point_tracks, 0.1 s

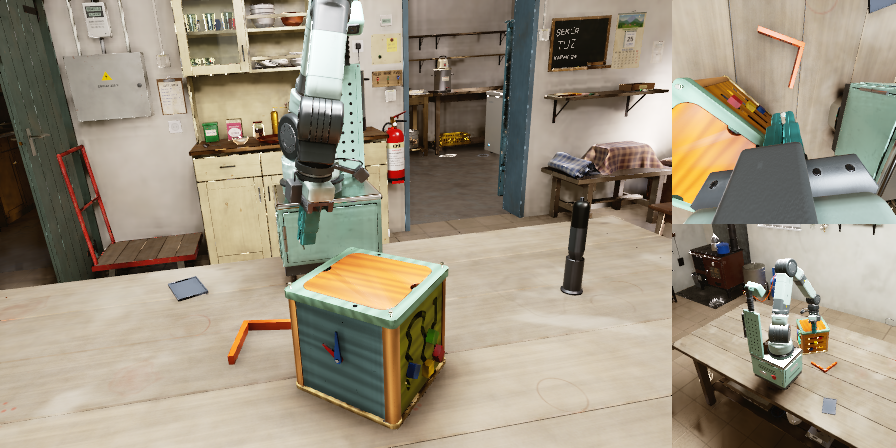R -56 23 866, -13 88 45, -39 -47 79, 6. Camera 536, -6 -94 -33
0: (312.5, 176.6, 0.811)
1: (308.0, 238.6, 0.855)
2: (303.3, 231.8, 0.876)

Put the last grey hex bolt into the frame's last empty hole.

0: (337.7, 165.0, 0.826)
1: (333.7, 228.2, 0.861)
2: (329.9, 224.2, 0.878)
